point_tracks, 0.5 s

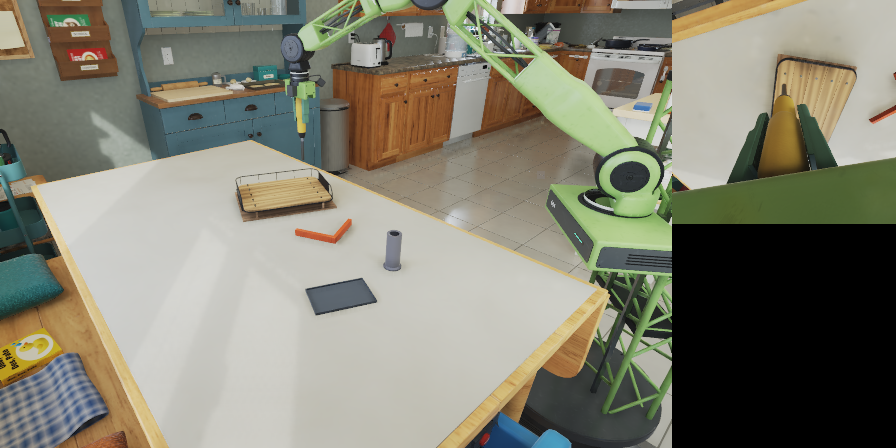R -122 -361 1437, 0 88 48, 66 35 -66, 34. Base. Camera 600, -1 -89 -47
0: (299.0, 85.5, 1.380)
1: (296.0, 119.4, 1.455)
2: (305.3, 122.3, 1.419)
base: (0.000, 0.000, 0.000)

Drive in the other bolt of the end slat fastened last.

0: (298.9, 85.8, 1.381)
1: (298.7, 120.6, 1.444)
2: (302.2, 121.6, 1.431)
base: (0.088, -0.076, 0.120)
